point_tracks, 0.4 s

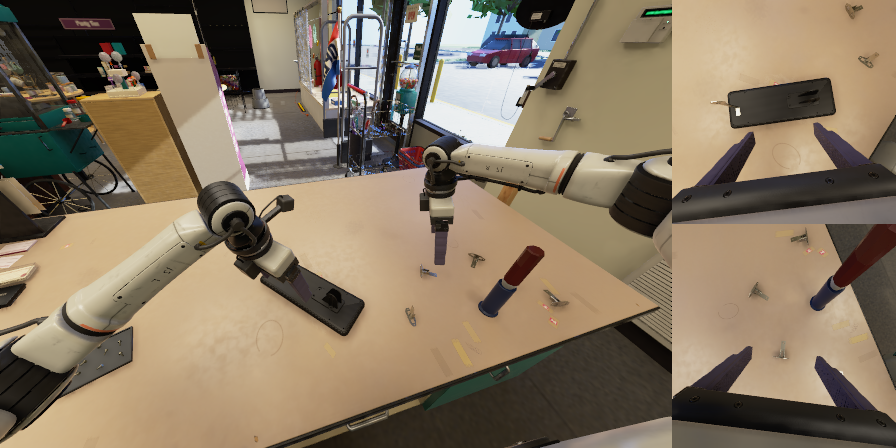R 283 55 624, 23 79 57, -25 62 -74, 115. L -115 136 514, 14 61 78, 84 34 -42, 108. Base. Head -14 40. Camera 572, 0 -77 -64
0: (438.2, 207.1, 0.555)
1: (434.7, 227.3, 0.674)
2: (438.8, 260.8, 0.573)
10: (264.5, 256.5, 0.420)
11: (306.7, 295.6, 0.487)
12: (265.1, 270.1, 0.541)
base: (0.000, 0.000, 0.000)
head: (-0.250, 0.692)

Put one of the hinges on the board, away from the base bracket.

0: (431.4, 227.5, 0.596)
1: (430.2, 252.0, 0.685)
2: (431.3, 265.8, 0.644)
10: (264.6, 256.4, 0.420)
11: (306.7, 295.5, 0.487)
12: (265.1, 270.1, 0.541)
